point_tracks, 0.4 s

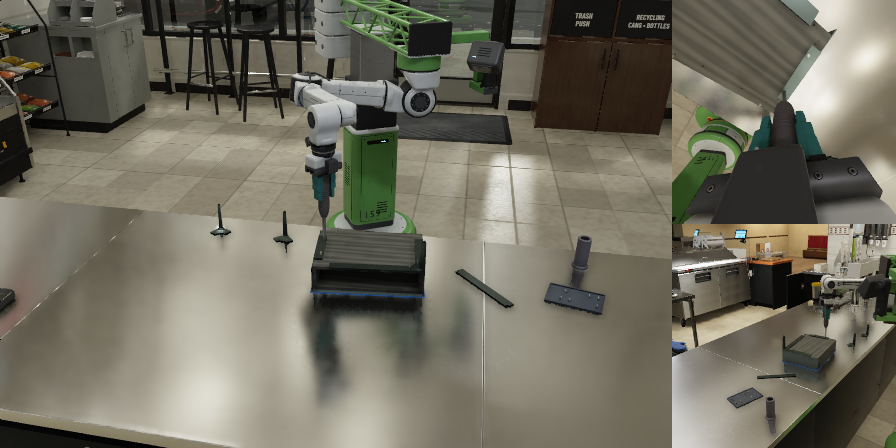R -34 -86 1792, 1 89 46, -78 29 -55, 32. Base. Camera 965, -1 -89 -45
0: (322.5, 153.3, 1.737)
1: (330.4, 190.5, 1.806)
2: (315.9, 195.3, 1.777)
base: (0.000, 0.000, 0.000)

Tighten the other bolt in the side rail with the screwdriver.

0: (322.6, 154.0, 1.739)
1: (326.1, 192.8, 1.798)
2: (320.4, 194.6, 1.787)
